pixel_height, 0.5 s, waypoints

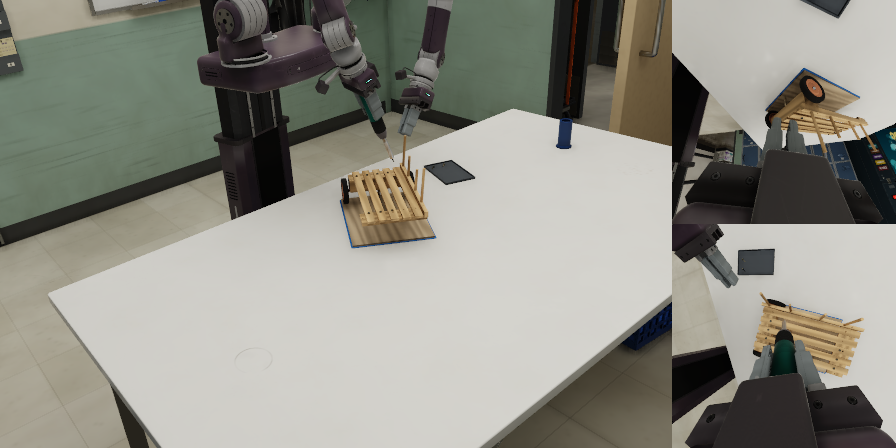R 52 500 1523, 32 91 26, 52 6 -85, 31. L 147 635 1734, -40 80 -45, 50 -23 -84, 10. Base. Camera 794, -4 47 88, 100 8 0

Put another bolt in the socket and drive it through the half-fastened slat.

R394126284478501526489 L415135133488567456501 B500500500
